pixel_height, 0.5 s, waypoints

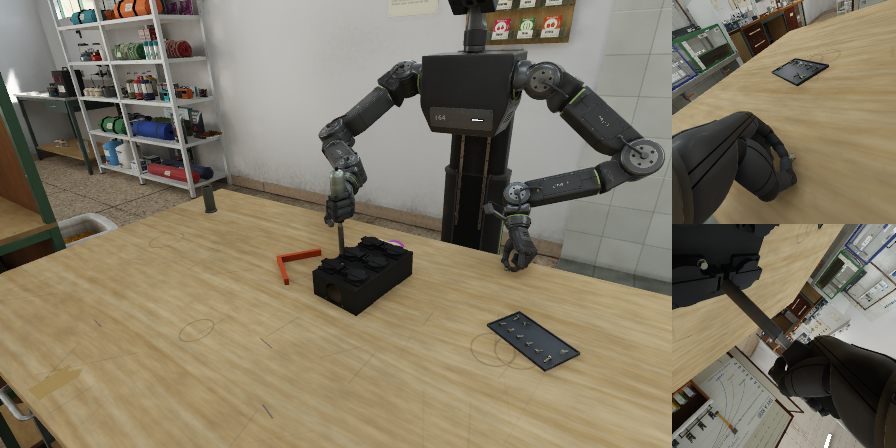R -48 358 814, -77 10 -63, 63 16 -76, 0, tips 31 55 85, 16 28 63, 5 26 63, -7 22 60, -17 23 59. L 428 571 899, -33 94 -9, -26 0 97, 0, tips 15 -33 90, 16 -45 91, 6 -37 56, -8 -35 50, -18 -34 45. Base. Camera 577, -2 42 91, 100 5 0

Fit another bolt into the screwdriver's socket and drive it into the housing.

R321216220500500500500t498504498i502509482m499512484r499514483l499510479 L507272000t500498499i500502499m500500500r500500499l501500499 B500500500
